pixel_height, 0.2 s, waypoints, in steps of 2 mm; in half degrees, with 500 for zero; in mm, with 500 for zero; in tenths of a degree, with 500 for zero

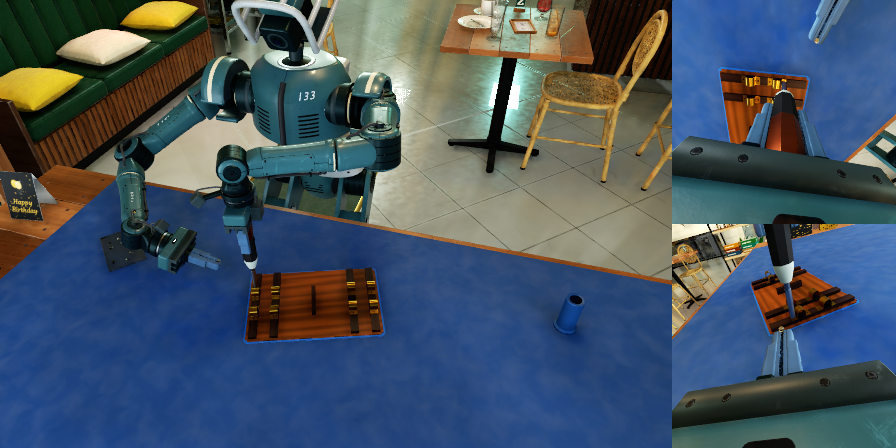R -321 840 859, 93 30 -22, -22 -2 -97, 2. L -220 739 820, 0 100 0, 8 0 100, 30. Base. Camera 1663, -2 64 76, 100 3 0

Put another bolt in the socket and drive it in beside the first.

R214262411501500501499 L247242461500500500470 B500500500
